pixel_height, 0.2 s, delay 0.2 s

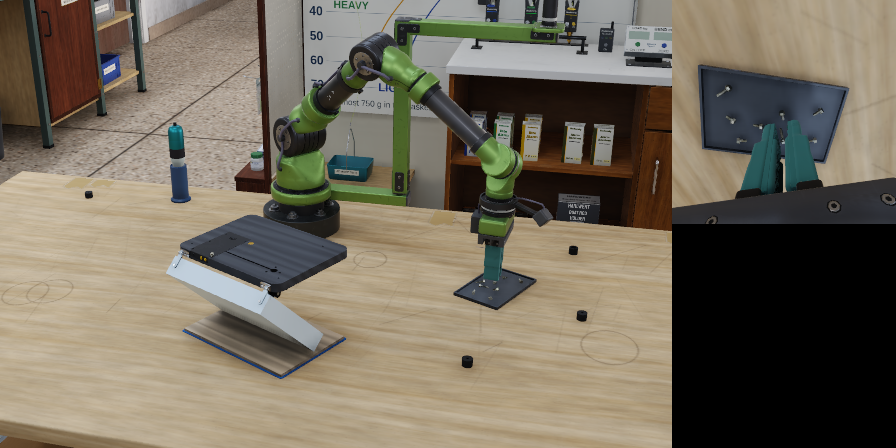R 290 796 1593, -2 100 0, -35 0 -94, 10. Camera 840, 0 40 92, 100 1 0

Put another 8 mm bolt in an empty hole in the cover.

R503283021500502500500
